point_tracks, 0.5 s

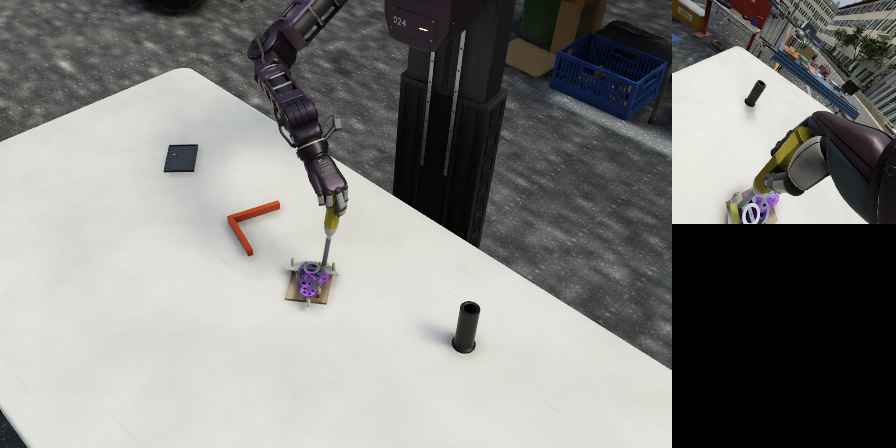R 4 -31 1487, 11 77 63, 48 51 -71, 20, tips 13 12 104, 20 44 106, 6 47 106, -8 36 47, -18 35 42. Base. Camera 1164, 1 -75 -66
0: (330.3, 158.3, 1.412)
1: (332.1, 202.5, 1.502)
2: (341.8, 212.4, 1.473)
3: (0.013, 0.012, 0.104)
4: (0.020, 0.044, 0.106)
5: (0.006, 0.047, 0.106)
6: (-0.008, 0.036, 0.047)
7: (-0.018, 0.035, 0.042)
base: (0.000, 0.000, 0.000)

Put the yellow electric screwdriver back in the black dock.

0: (304.5, 157.5, 1.416)
1: (319.8, 203.0, 1.497)
2: (325.5, 208.1, 1.477)
3: (0.012, 0.027, 0.102)
4: (0.019, 0.040, 0.105)
5: (0.005, 0.037, 0.101)
7: (-0.018, 0.034, 0.043)
